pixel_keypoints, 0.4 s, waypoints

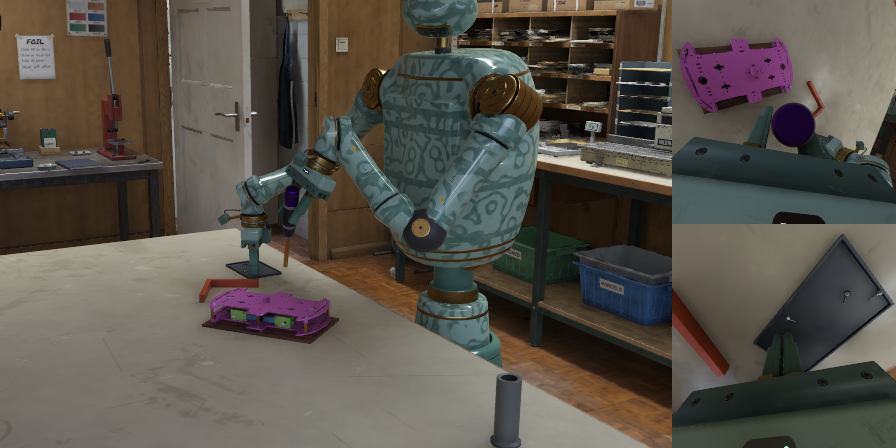R -216 122 2170, 0 97 23, 9 -23 97, 2. L -105 -22 1831, -52 83 21, -61 -53 60, 32. Base. Camera 626, 1 -97 -23

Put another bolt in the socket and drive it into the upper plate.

R417491498417559497420554500 L480416500450480495455487505 B500500500
